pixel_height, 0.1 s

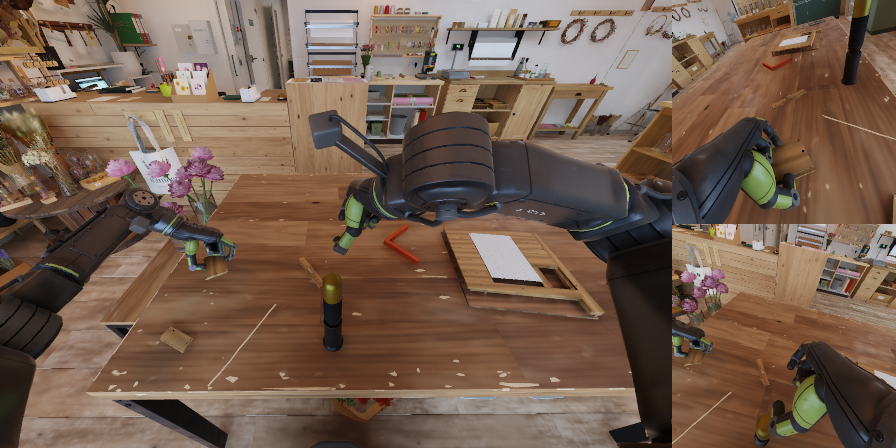R 3 248 291, -43 90 4, 11 1 99, 32, tips 16 14 108, 16 79 109, 6 44 74, -10 40 65, -22 39 59. L -321 468 407, 17 93 -32, -89 0 -46, 28, tips 16 -18 107, 16 -77 108, 6 -45 63, -10 -42 56, -22 -42 51. Base. Head 0 38. Camera 547, 0 62 78, 100 0 0

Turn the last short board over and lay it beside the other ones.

R337231298498503502500t500500500i500500500m500500500r500500499l500500500 L216265080497498500485t499494498i502507498m500500501r499500501l500500500 B500500500
